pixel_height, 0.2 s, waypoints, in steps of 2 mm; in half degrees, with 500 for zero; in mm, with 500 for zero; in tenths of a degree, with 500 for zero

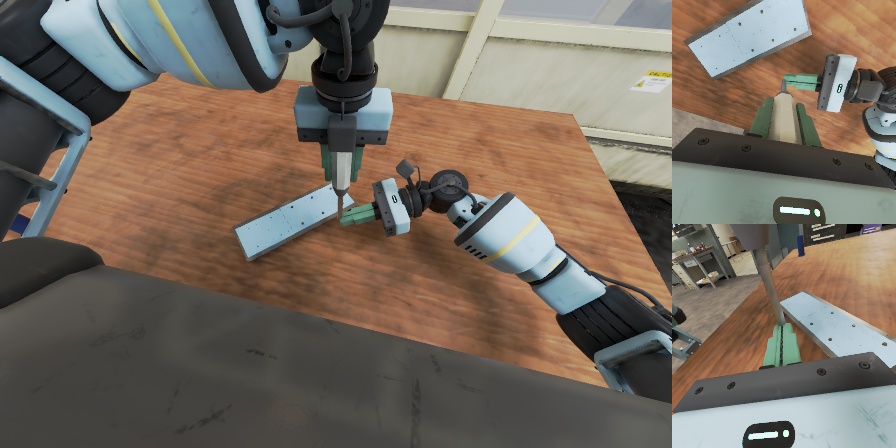R 20 401 261, -96 24 -15, -15 0 99, 1. L 8 262 260, 0 100 0, 100 0 -6, 30. Base. Camera 1249, 0 85 53, 100 0 0

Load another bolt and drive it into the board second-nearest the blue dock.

R344217425500500501514 L340173492500500500485 B500500500
